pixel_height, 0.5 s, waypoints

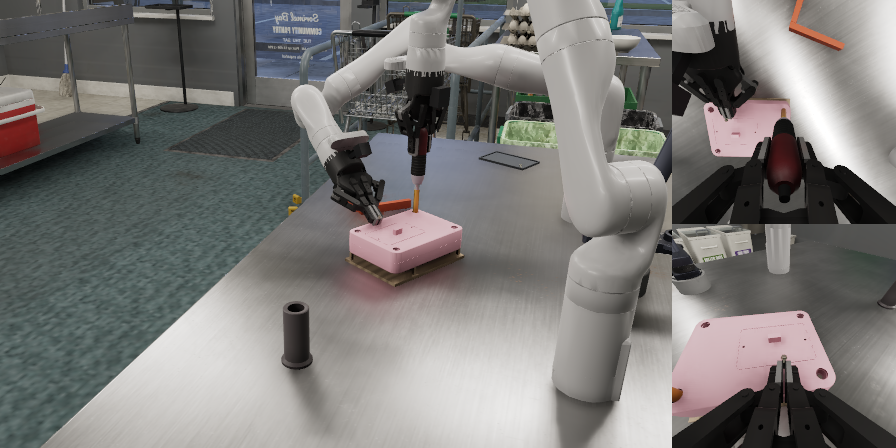R 75 491 1215, 44 53 -73, -86 0 -52, 1. L 171 360 1277, -1 100 3, 75 -1 66, 29. Camera 579, 0 39 92, 100 0 0

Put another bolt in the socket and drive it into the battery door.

R372213086501500500499 L419133234500500500471
